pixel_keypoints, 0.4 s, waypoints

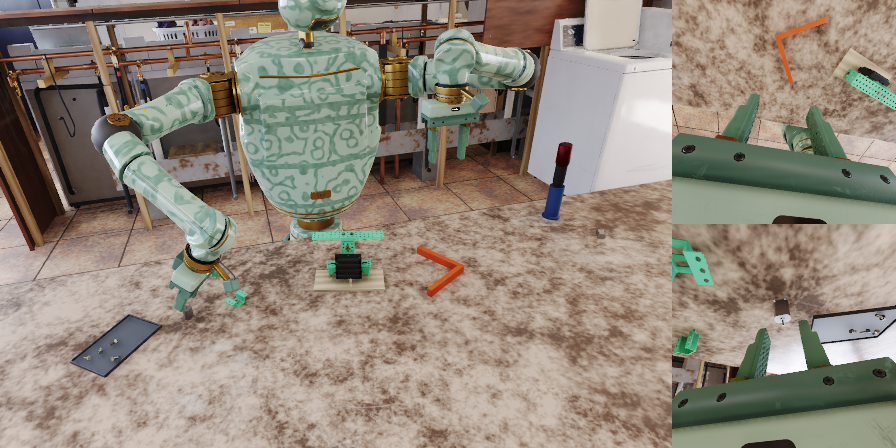R -319 158 929, -42 70 58, -29 50 -82, 35. L 244 -152 960, 5 87 49, -98 15 -16, 56. Base. Camera 1392, -5 -87 -49

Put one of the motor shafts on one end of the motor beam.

R386582505359598498344622498 L613314500593399500625392500
